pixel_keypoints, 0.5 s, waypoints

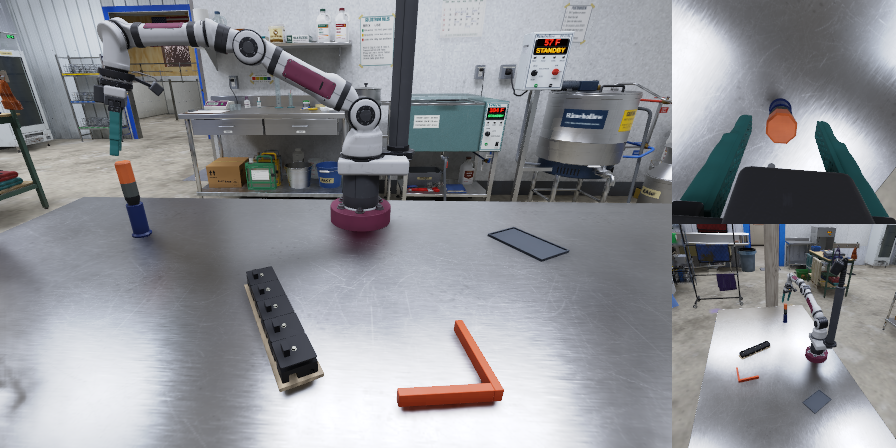R -524 -181 802, -20 93 30, -44 -36 82, 58. Camera 1137, -1 -92 -40

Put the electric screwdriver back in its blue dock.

R280305497278388497281379498
